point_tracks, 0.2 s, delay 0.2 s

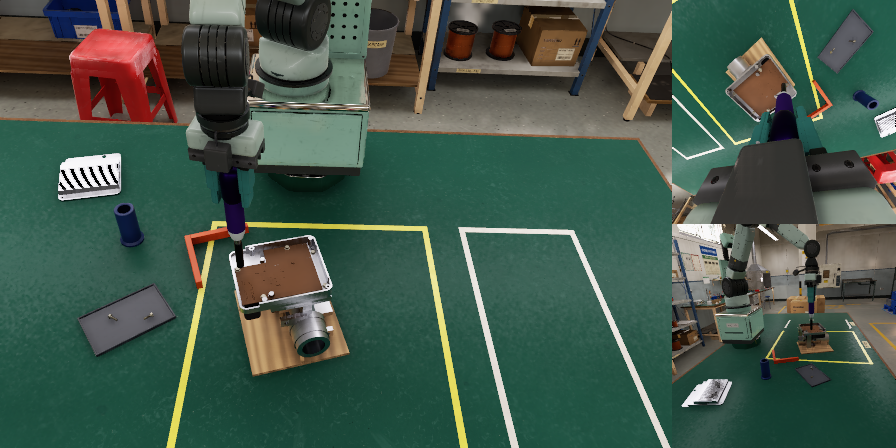R -154 -45 847, -4 71 70, -98 -15 9, 35. Camera 869, 5 -72 -70
0: (223.8, 125.9, 0.762)
1: (249.2, 195.5, 0.844)
2: (213.7, 190.2, 0.849)

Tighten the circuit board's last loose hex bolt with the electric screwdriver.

0: (250.7, 147.4, 0.730)
1: (271.5, 217.1, 0.812)
2: (239.9, 212.2, 0.816)
